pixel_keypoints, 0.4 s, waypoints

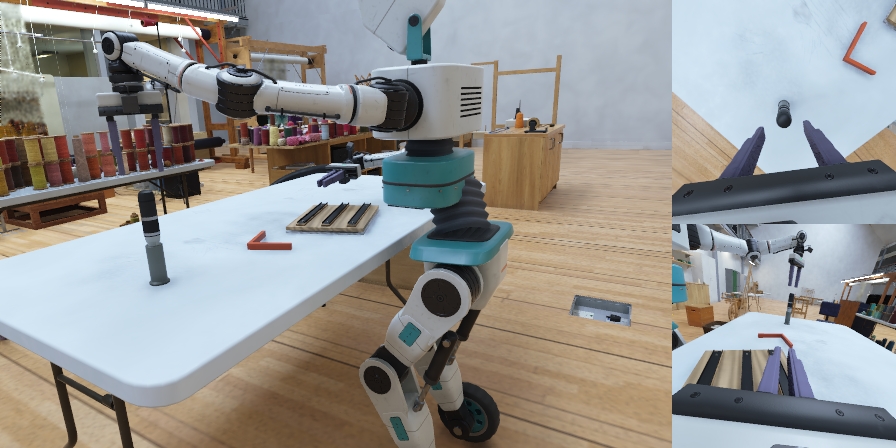R -46 -145 1610, -52 39 -76, -84 -10 53, 13. L -443 -127 1034, 5 96 26, 92 -15 35, 70. Base. Camera 409, -5 -96 -26

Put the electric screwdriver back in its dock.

R503423500490438500482437500 L297329498326407498283413498 B499500500
